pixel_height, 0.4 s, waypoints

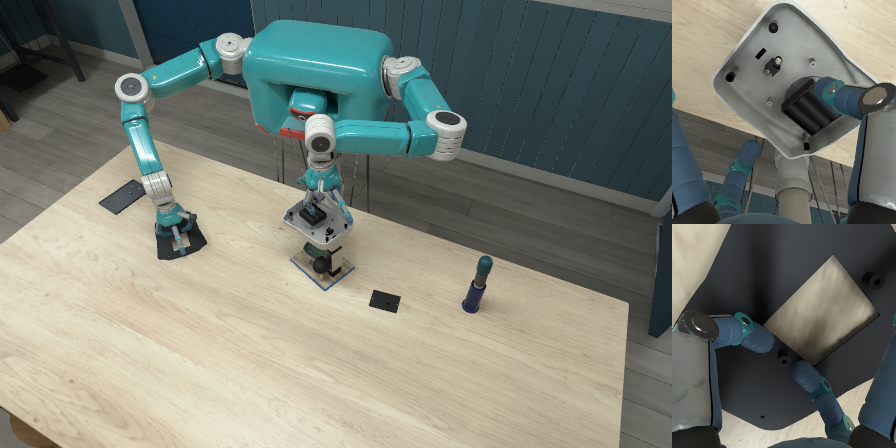R -520 1067 940, 0 100 1, -91 1 -41, 23, tips 0 -19 111, 96 0 108, 0 18 110, -96 0 108. L -42 804 808, 0 100 0, -73 0 -68, 60, tips 0 37 123, 96 0 108, 0 -37 123, -96 0 108. Base. Camera 1079, -1 74 67, 100 1 0

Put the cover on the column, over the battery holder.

R177233012500500500491t500505500i500500500m500496500r500500500 L322202275500500500501t500500500i500500500m500500500r500500500 B500500500
